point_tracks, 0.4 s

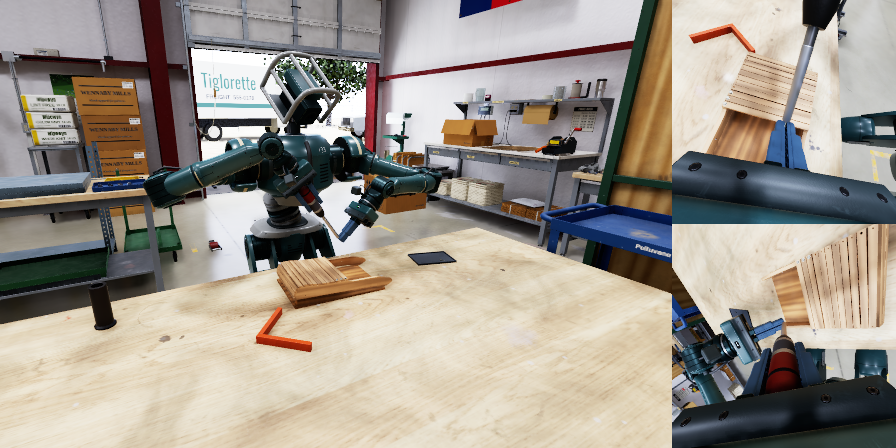R -66 -59 1030, 50 70 52, -78 62 -8, 30. L 20 42 1111, -62 77 -11, -48 -27 84, 1. Base. Camera 512, 1 -95 -30
0: (289.1, 171.0, 0.968)
1: (319.1, 197.5, 1.032)
2: (305.7, 208.1, 1.028)
10: (364.7, 207.1, 1.124)
11: (339.7, 235.5, 1.119)
12: (343.0, 237.5, 1.102)
base: (0.000, 0.000, 0.000)

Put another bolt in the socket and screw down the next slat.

0: (289.2, 170.9, 0.968)
1: (314.7, 200.4, 1.033)
2: (310.3, 205.1, 1.026)
10: (364.7, 207.0, 1.124)
11: (339.7, 235.4, 1.119)
12: (342.8, 237.3, 1.102)
